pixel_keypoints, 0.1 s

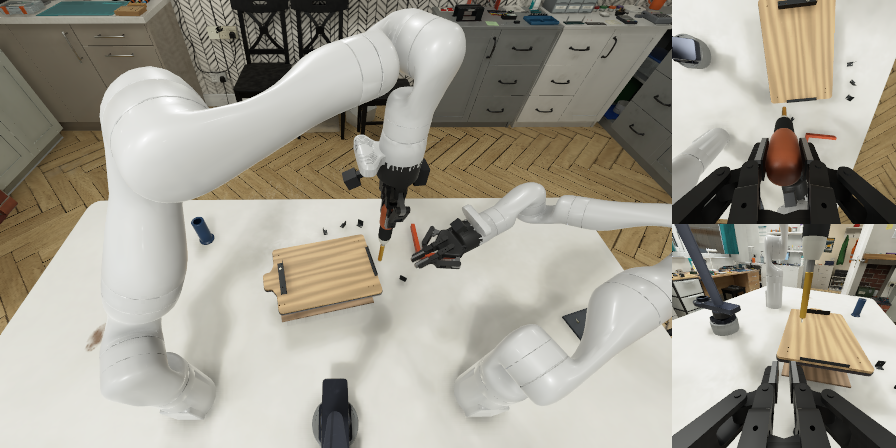R 221 89 781, -89 46 1, -38 -74 55, 12. L 107 -25 619, 0 64 77, -12 -77 63, 34. Camera 1581, 0 -63 -77

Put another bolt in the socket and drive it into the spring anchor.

R643518492608566503600551499 L532419499527481482528493517
